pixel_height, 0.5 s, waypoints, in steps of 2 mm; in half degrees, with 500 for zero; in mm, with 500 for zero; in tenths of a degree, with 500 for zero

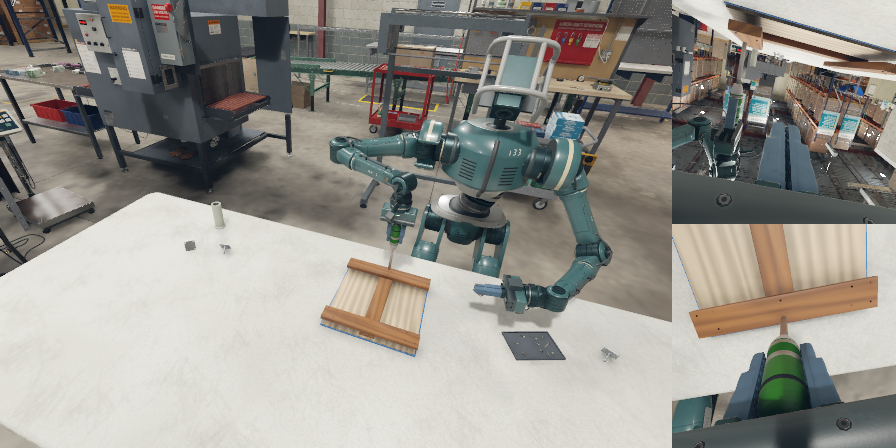R 228 661 891, 0 100 -1, -95 0 31, 31. L 469 712 716, -96 10 26, -26 0 -96, 2. Base. Camera 1595, 2 56 82, 100 -4 0

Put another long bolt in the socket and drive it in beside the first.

R394238465500500500469 L478288441500500500498 B500500500
